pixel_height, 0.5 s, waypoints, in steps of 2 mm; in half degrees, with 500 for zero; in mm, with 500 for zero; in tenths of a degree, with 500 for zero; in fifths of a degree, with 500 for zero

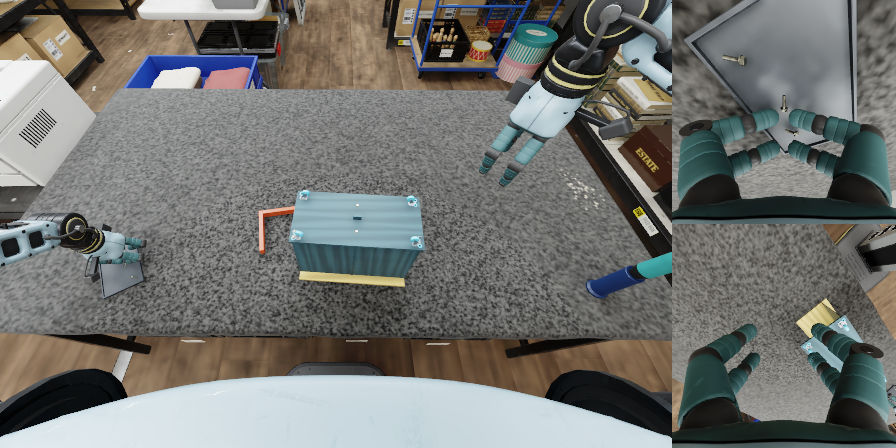R 290 330 331, 0 100 1, -71 1 -70, 56, tips 18 -36 131, 19 36 131, -19 36 131, -19 -36 131. L -563 667 312, -9 98 20, -99 -7 -10, 8, tips 19 12 109, 19 -12 109, -19 -12 109, -19 12 109. Base. Head 0 58. Camera 1431, 0 85 53, 100 0 0

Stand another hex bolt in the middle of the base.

R506160550500500500501t500500500i500500500m500500500r500500500 L128254382500500500492t500495500i500505500m500505500r500495500 B500500500
